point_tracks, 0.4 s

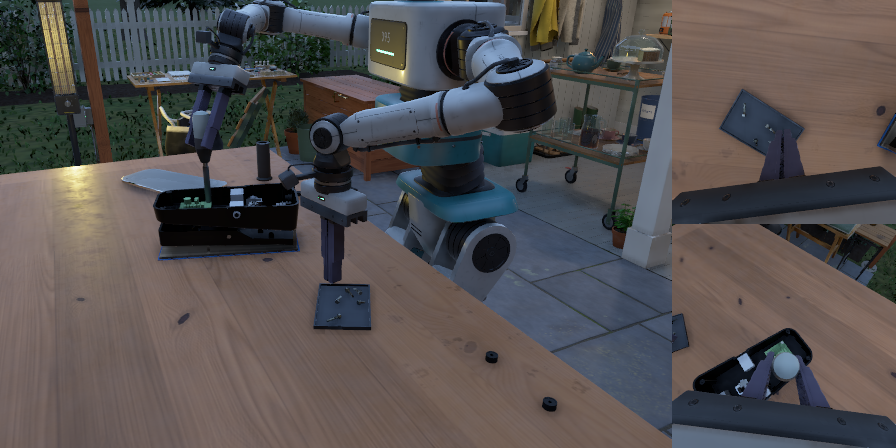R -289 -175 1197, -28 96 -5, -83 -21 52, 37. L -6 91 1029, 0 92 38, -63 -30 71, 3. Base. Camera 1282, 0 -92 -38
0: (215.0, 86.7, 1.203)
1: (208.0, 142.2, 1.182)
2: (189.3, 138.5, 1.211)
10: (331.7, 211.4, 0.983)
11: (327.8, 270.6, 1.037)
12: (335.6, 275.1, 1.021)
base: (0.000, 0.000, 0.000)

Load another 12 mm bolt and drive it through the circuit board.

0: (214.6, 87.5, 1.204)
1: (206.0, 142.7, 1.186)
2: (190.6, 139.6, 1.210)
10: (331.4, 211.6, 0.983)
11: (328.0, 271.1, 1.036)
12: (334.9, 275.0, 1.022)
